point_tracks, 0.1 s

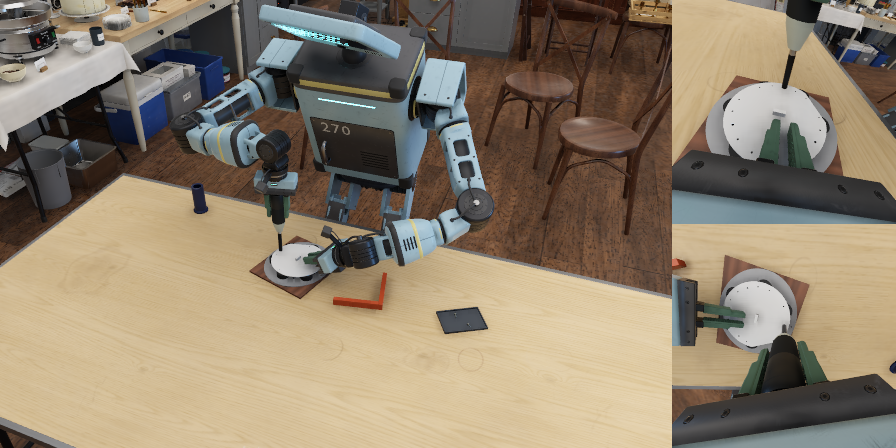R -162 -32 1640, 0 81 59, -99 -7 9, 38. L -74 97 1671, -70 11 71, 59 -46 66, 12. Base. Camera 1090, 0 -81 -58
0: (274.6, 174.5, 1.570)
1: (287.3, 212.1, 1.638)
2: (266.9, 210.7, 1.643)
10: (338.7, 254.2, 1.586)
11: (312.5, 254.4, 1.681)
12: (305.5, 260.1, 1.660)
base: (0.000, 0.000, 0.000)

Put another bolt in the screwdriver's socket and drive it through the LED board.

0: (274.6, 175.0, 1.571)
1: (284.2, 212.4, 1.640)
2: (270.0, 211.5, 1.643)
10: (338.7, 254.8, 1.587)
11: (312.5, 254.9, 1.682)
12: (305.5, 260.6, 1.661)
